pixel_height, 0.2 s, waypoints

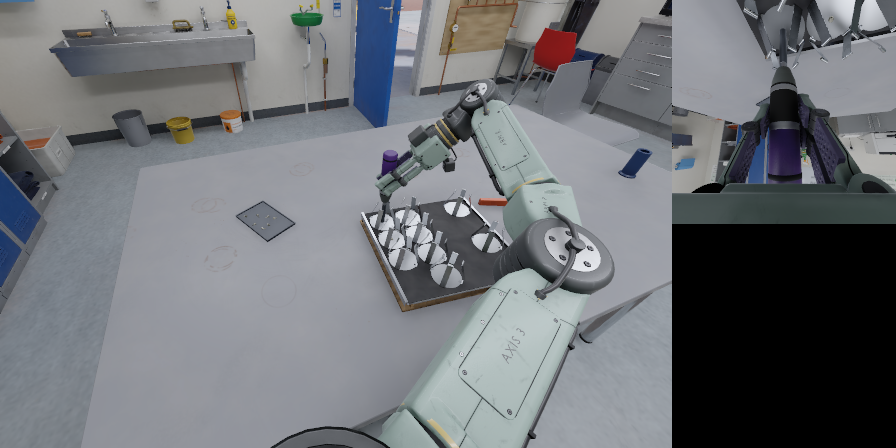R 117 387 583, -70 71 -1, 0 -2 -100, 32. Base. Camera 547, 0 67 74, 100 0 0

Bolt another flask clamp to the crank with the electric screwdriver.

R385176167500500501488 B500500500
